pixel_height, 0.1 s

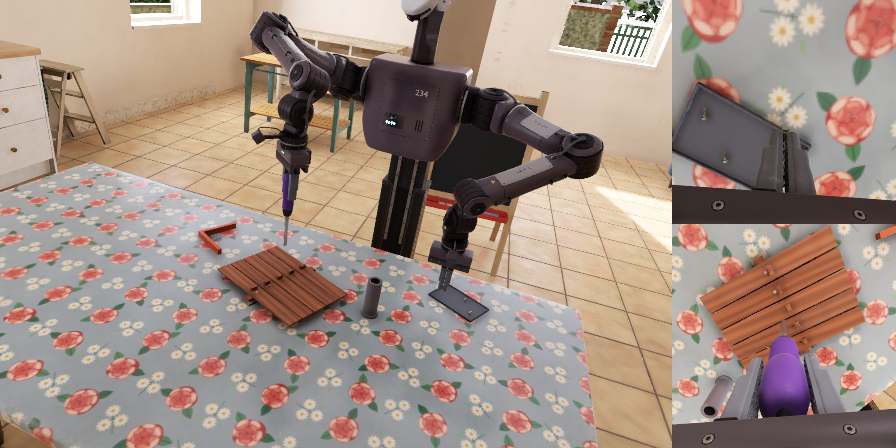R -62 487 1079, 0 100 0, -41 0 91, 35. L 385 714 1062, 1 100 0, -93 1 38, 2. Base. Camera 781, 5 46 88, 99 -12 0

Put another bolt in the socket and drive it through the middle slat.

R288191294500500500465 L426280072498520501498 B500500500
